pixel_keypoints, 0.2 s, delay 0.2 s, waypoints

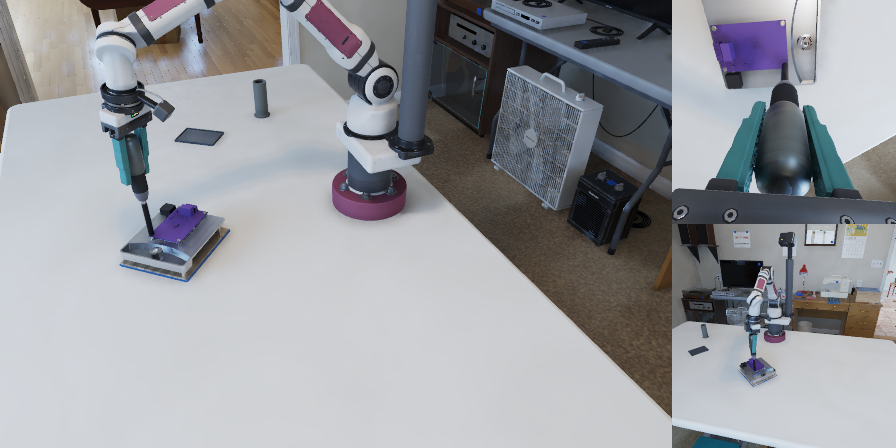R -372 -95 1042, -10 77 63, -47 52 -71, 36. Camera 721, 0 -81 -59

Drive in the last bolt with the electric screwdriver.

R292338502307417497292431507
